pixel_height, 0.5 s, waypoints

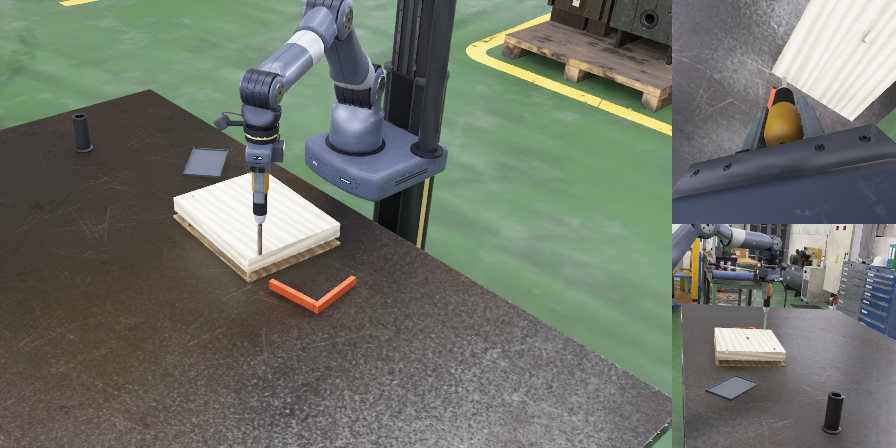R -107 849 1448, -1 100 0, 4 0 100, 36. Base. Camera 1062, 3 54 84, 100 -5 0

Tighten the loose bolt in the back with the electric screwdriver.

R259193207501501500464
